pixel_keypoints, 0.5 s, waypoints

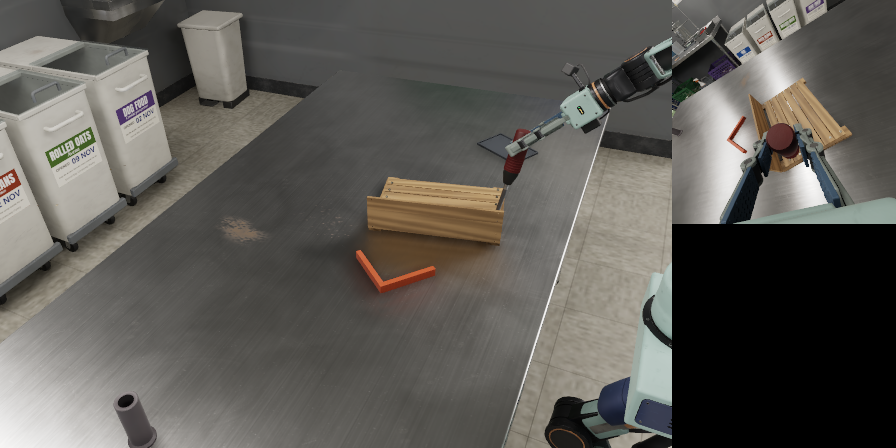R 405 -176 1285, -70 45 56, 45 -34 83, 36. Base. Camera 859, -6 -80 -59

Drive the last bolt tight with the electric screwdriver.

R707340458663393486665386462 B500500500
